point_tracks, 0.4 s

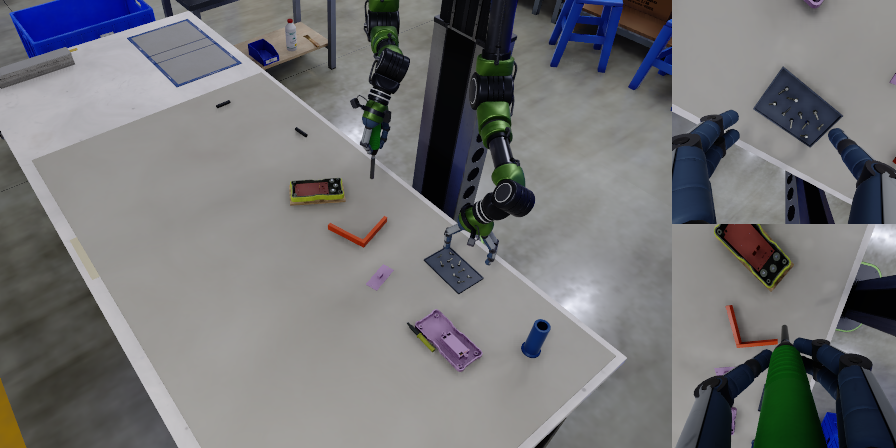R 107 -224 1582, 0 69 72, 58 -59 56, 21, tips 0 -19 145, 12 19 146, -12 20 146. L 357 72 1482, 1 68 73, -92 -28 28, 99, tips 0 59 146, 12 -57 147, -12 -57 147. Base. Camera 1995, 0 -69 -73
0: (374.7, 110.0, 1.495)
1: (368.5, 148.7, 1.570)
2: (376.3, 141.4, 1.594)
3: (0.000, -0.019, 0.145)
4: (0.012, 0.019, 0.146)
5: (-0.012, 0.020, 0.146)
10: (475.2, 219.2, 1.395)
11: (446.0, 243.4, 1.499)
12: (489.3, 256.5, 1.466)
13: (0.000, 0.059, 0.146)
14: (0.012, -0.057, 0.147)
15: (-0.012, -0.057, 0.147)
base: (0.000, 0.000, 0.000)

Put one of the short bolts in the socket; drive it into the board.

0: (374.4, 109.5, 1.495)
1: (369.6, 146.9, 1.575)
2: (374.6, 142.2, 1.590)
3: (0.000, -0.007, 0.141)
4: (0.012, 0.010, 0.143)
5: (-0.012, 0.008, 0.143)
10: (474.9, 218.7, 1.395)
11: (445.6, 242.9, 1.499)
12: (489.1, 256.1, 1.466)
14: (0.012, -0.058, 0.147)
15: (-0.012, -0.058, 0.147)
